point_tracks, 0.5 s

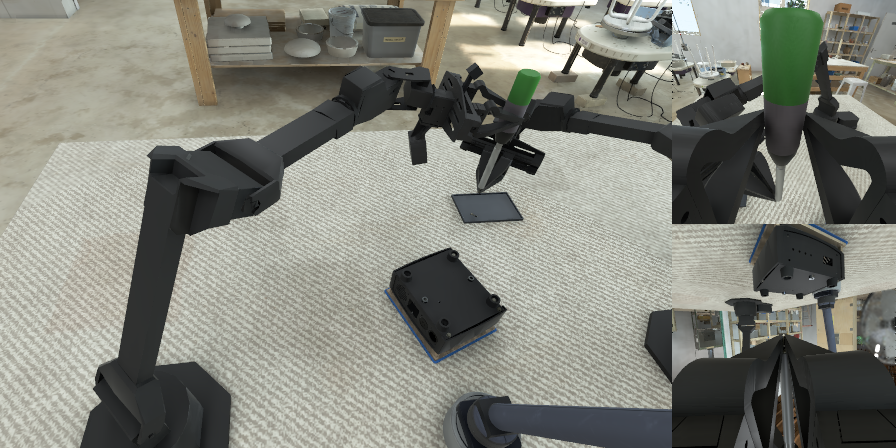R 273 -71 700, -53 78 -34, 84 42 -34, 1. L 273 -169 585, 98 17 14, -3 72 -70, 32. Camera 625, 5 -68 -73
0: (504.8, 139.8, 0.740)
1: (475.4, 183.0, 0.703)
2: (486.5, 187.4, 0.696)
10: (437.8, 98.7, 0.569)
11: (514.9, 124.0, 0.567)
12: (505.1, 106.9, 0.603)

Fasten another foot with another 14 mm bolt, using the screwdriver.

0: (505.1, 138.8, 0.739)
1: (476.1, 182.0, 0.701)
2: (486.8, 186.2, 0.694)
10: (438.0, 99.3, 0.569)
11: (514.5, 124.2, 0.569)
12: (505.5, 108.4, 0.602)
